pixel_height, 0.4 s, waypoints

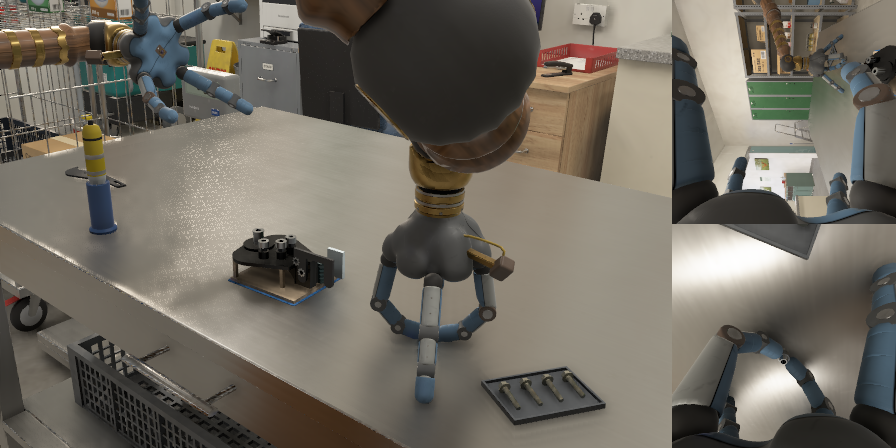R 128 489 814, 1 100 0, -98 1 18, 13, tips 0 -16 162, 138 0 164, 0 17 162, -139 0 163. L -209 188 1167, 77 0 -64, -45 71 -54, 195, tips 0 110 179, 143 0 160, 0 -109 179, -140 0 163. Base. Camera 488, 0 37 93, 100 -1 0

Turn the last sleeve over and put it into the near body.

R430335003500500500497t500501500i496500503m500498499r504500503 L203058300500500500495t500495500i503500498m500505500r494500494 B500500500
